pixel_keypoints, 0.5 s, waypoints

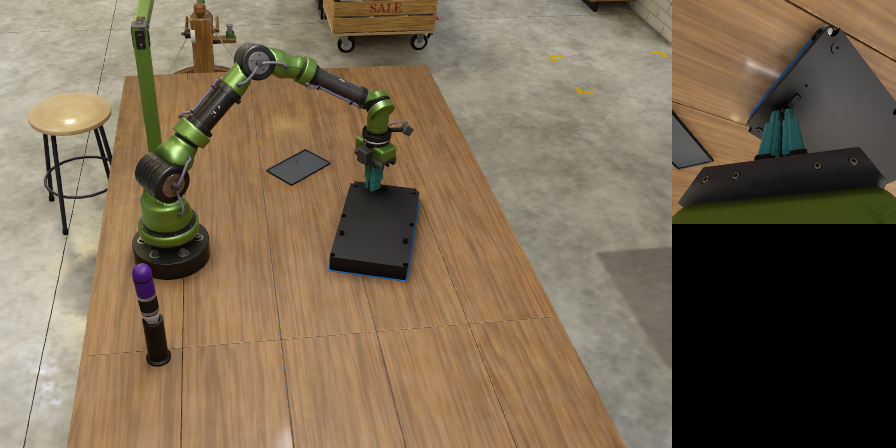R 91 -99 1908, -3 79 61, 66 48 -58, 6. Camera 1902, 3 -79 -61

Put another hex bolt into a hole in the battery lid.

R539377500533436498538441501
